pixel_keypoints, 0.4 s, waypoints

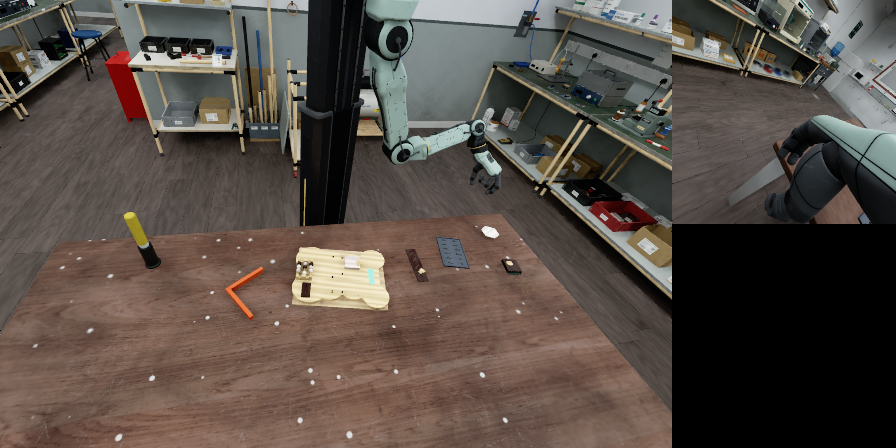R 647 -170 1361, -9 72 68, 72 52 -46, 57, tips 19 18 149, 30 95 150, 8 94 149, -14 48 80. Base. Camera 1592, 9 -73 -68

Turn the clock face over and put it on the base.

R655407500634435502652449498t501477500i494529499m500458455r500500500 B500500500
